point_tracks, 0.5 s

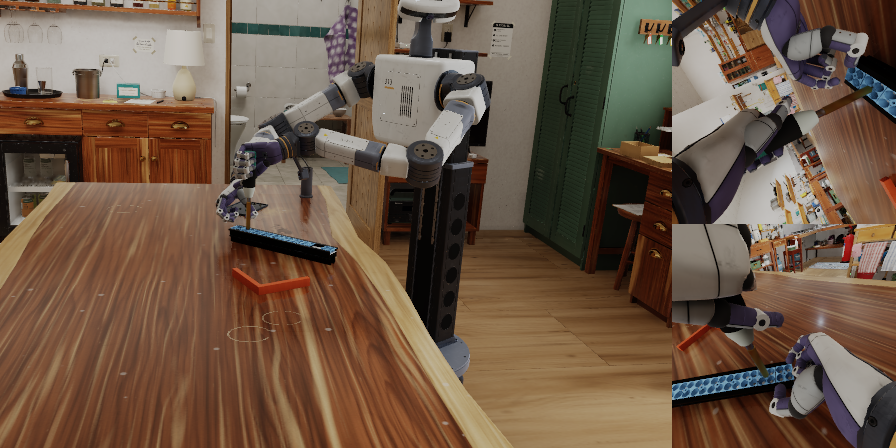R -255 -5 1856, 40 85 -34, -79 13 -60, 21, tips 17 21 106, 17 72 107, 6 43 74, -10 40 66, -22 39 59. L -243 -115 1749, -36 57 -74, 92 8 -39, 0, tips 65 -96 78, 21 -37 86, 5 -33 76, -11 -30 68, -27 -31 64. Base. Camera 574, 5 -96 -28
0: (225.2, 184.2, 1.897)
1: (247.2, 220.2, 1.868)
2: (233.8, 222.2, 1.844)
3: (0.017, 0.021, 0.106)
4: (0.017, 0.072, 0.107)
5: (0.006, 0.043, 0.074)
6: (-0.010, 0.040, 0.066)
7: (-0.022, 0.039, 0.059)
10: (260.3, 154.3, 1.838)
11: (242.9, 178.1, 1.745)
12: (236.1, 177.6, 1.753)
13: (0.065, -0.096, 0.078)
14: (0.021, -0.037, 0.086)
15: (0.005, -0.033, 0.076)
16: (-0.011, -0.030, 0.068)
17: (-0.027, -0.031, 0.064)
base: (0.000, 0.000, 0.000)

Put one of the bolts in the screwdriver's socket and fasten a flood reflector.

0: (225.2, 184.2, 1.897)
1: (247.1, 220.2, 1.868)
2: (233.7, 222.2, 1.844)
3: (0.016, 0.022, 0.106)
4: (0.017, 0.073, 0.107)
5: (0.006, 0.044, 0.074)
7: (-0.021, 0.039, 0.059)
10: (260.7, 154.4, 1.836)
11: (243.3, 178.2, 1.743)
12: (236.5, 177.8, 1.751)
13: (0.065, -0.095, 0.080)
14: (0.022, -0.037, 0.081)
15: (0.006, -0.035, 0.070)
16: (-0.011, -0.032, 0.063)
17: (-0.027, -0.032, 0.061)
